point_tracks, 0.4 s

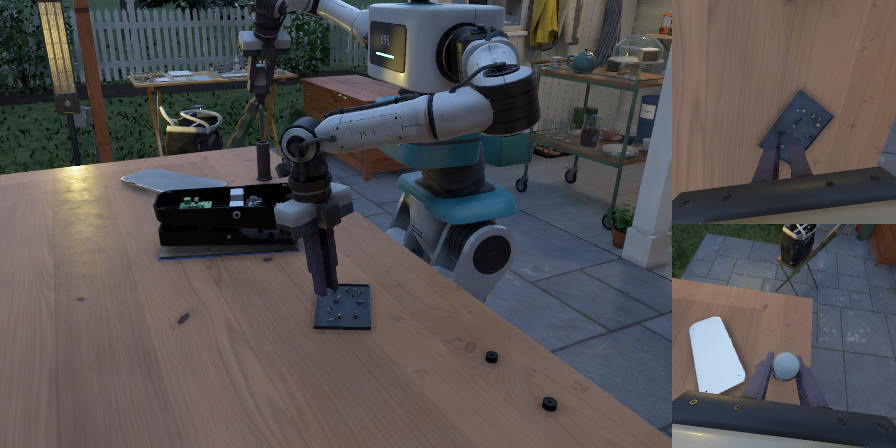R -218 -388 1595, -21 62 75, 91 -16 39, 37. L -17 106 976, 12 91 40, 72 -36 59, 14. Base. Camera 1282, 0 -92 -38
0: (262.6, 49.2, 1.505)
1: (248.0, 86.2, 1.584)
2: (267.4, 84.9, 1.606)
10: (315.5, 220.9, 0.929)
11: (332.2, 280.1, 0.987)
12: (317.6, 288.4, 0.966)
base: (0.000, 0.000, 0.000)

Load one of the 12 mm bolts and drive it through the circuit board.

0: (262.8, 48.8, 1.504)
1: (249.9, 85.7, 1.585)
2: (265.8, 84.7, 1.603)
10: (321.8, 223.2, 0.931)
11: (336.7, 284.8, 0.982)
12: (317.8, 289.0, 0.973)
